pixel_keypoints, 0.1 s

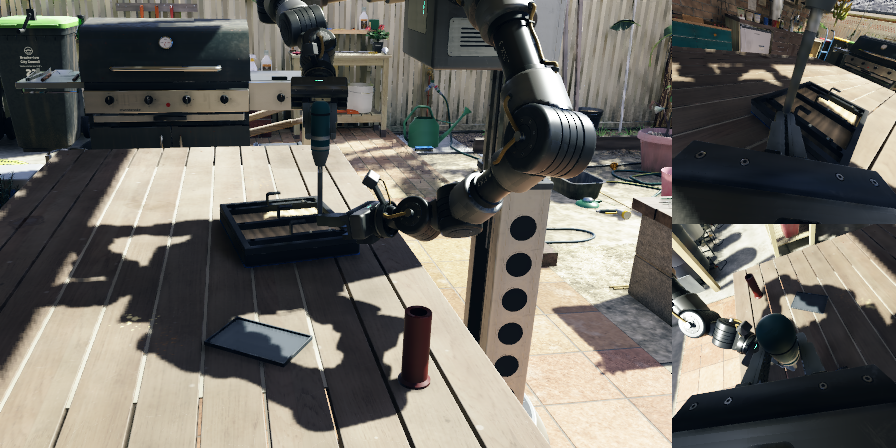R -30 -176 1234, 4 86 -50, -100 1 -6, 36. L -23 -8 1289, -84 0 55, 52 -28 80, 2. Base. Camera 543, 2 -94 -34

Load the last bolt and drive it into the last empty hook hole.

R482292501496363501472363502 L540495501491488502483495498 B500500500
